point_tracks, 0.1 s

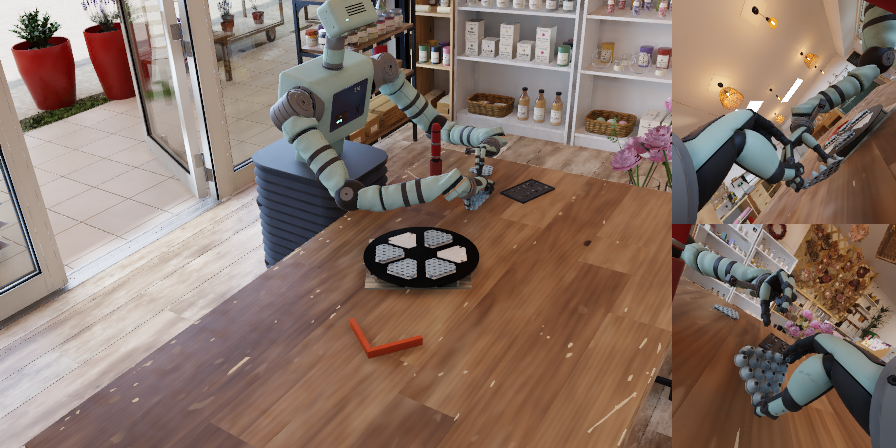R 422 -76 2044, 23 56 80, 75 -62 22, 69, tips 13 -1 105, 18 80 105, 4 81 105. L 430 -161 2081, -25 89 -38, 26 44 86, 18, tips 13 -18 104, 13 -60 105, 5 -36 62. Base. Camera 1007, -7 -87 -48
0: (474.4, 172.6, 1.948)
1: (466.6, 206.7, 2.034)
2: (487.6, 188.4, 2.054)
3: (0.013, -0.001, 0.105)
4: (0.018, 0.080, 0.105)
5: (0.004, 0.081, 0.105)
10: (483.7, 136.3, 2.126)
11: (477.7, 173.0, 2.097)
12: (476.6, 166.6, 2.065)
13: (0.013, -0.018, 0.104)
14: (0.013, -0.060, 0.105)
15: (0.005, -0.036, 0.062)
base: (0.000, 0.000, 0.000)

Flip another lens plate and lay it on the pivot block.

0: (473.8, 173.1, 1.940)
1: (468.4, 203.3, 2.034)
2: (485.8, 187.1, 2.046)
3: (0.014, 0.004, 0.104)
4: (0.017, 0.076, 0.105)
5: (0.004, 0.080, 0.105)
10: (483.4, 137.4, 2.125)
11: (477.4, 174.0, 2.096)
12: (476.4, 167.7, 2.063)
15: (0.005, -0.037, 0.062)
